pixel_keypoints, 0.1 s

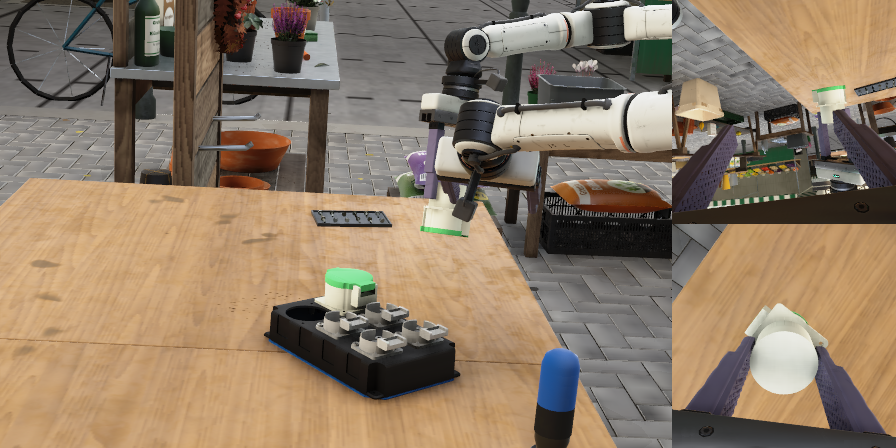R 193 -51 1935, -13 99 1, -86 -11 -51, 60. L 224 -36 1594, 19 30 94, -96 -13 24, 100. Base. Camera 1363, 6 -96 -27

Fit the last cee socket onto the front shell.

R626350494632458483599444486 L650417500 B500500500
